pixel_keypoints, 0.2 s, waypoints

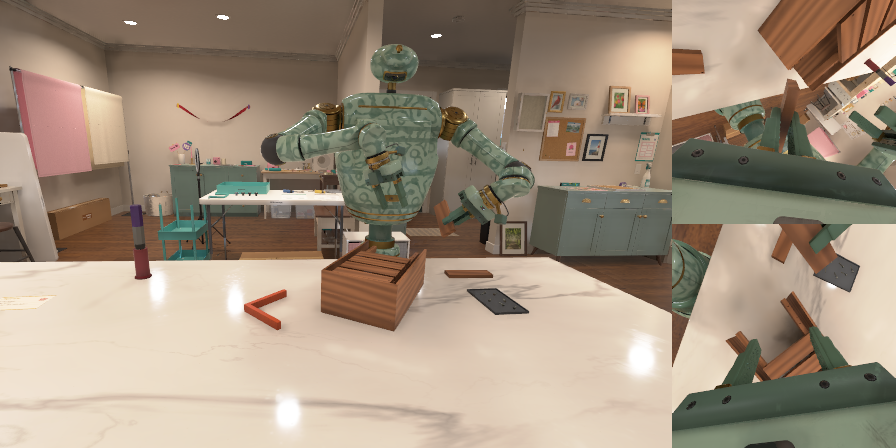R 170 -60 994, 37 90 25, 63 -4 -78, 66. L 341 -4 1024, -70 53 49, -71 -58 -40, 11. Base. Camera 417, 2 -97 -23

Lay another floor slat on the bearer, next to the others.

R547408501551468496575459505 L635464478595488482598495477 B500500500
